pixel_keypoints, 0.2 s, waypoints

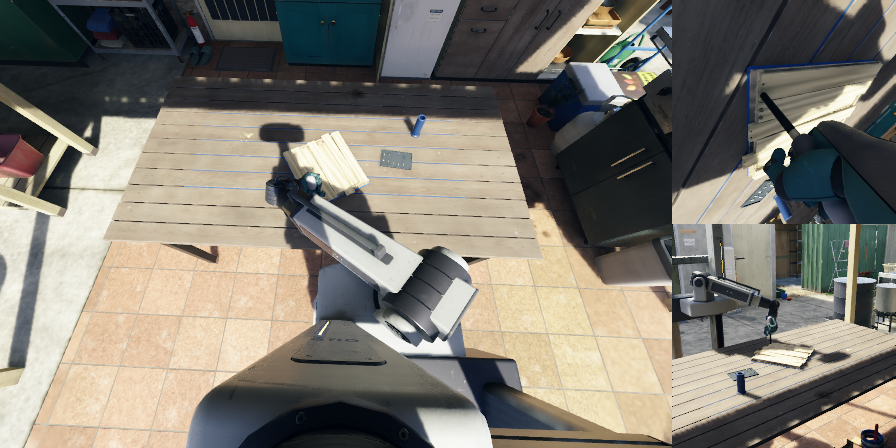R -31 -138 878, 95 0 30, -26 -45 85, 0, tips 37 66 101, 19 31 73, 5 29 74, -8 26 69, -19 28 64. Base. Camera 884, 0 -37 -93

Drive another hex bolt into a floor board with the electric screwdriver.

R463441508493446505492444505t496507496i500498496m500500500r500500499l501500500 B500500500
